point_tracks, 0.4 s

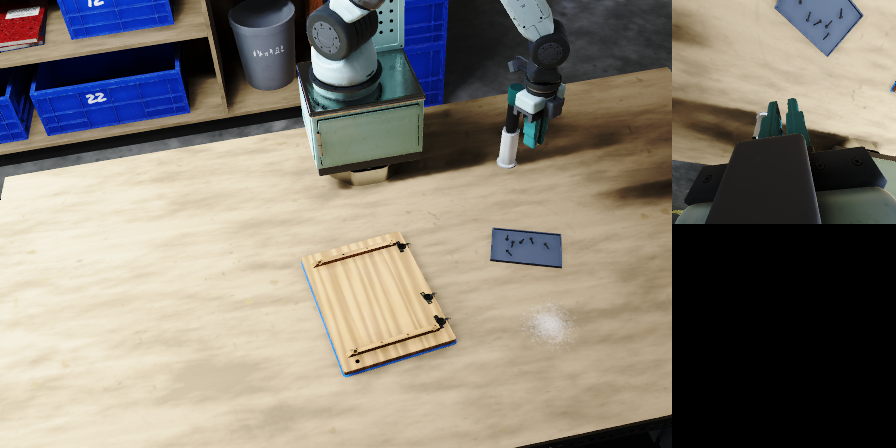R 415 -179 1512, 7 72 69, -81 44 -39, 11. Camera 1173, -6 -70 -71
0: (540.4, 89.0, 1.430)
1: (538.1, 134.8, 1.518)
2: (527.8, 140.6, 1.506)

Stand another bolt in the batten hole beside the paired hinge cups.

0: (545.5, 133.6, 1.429)
1: (544.7, 178.6, 1.513)
2: (531.9, 182.6, 1.506)
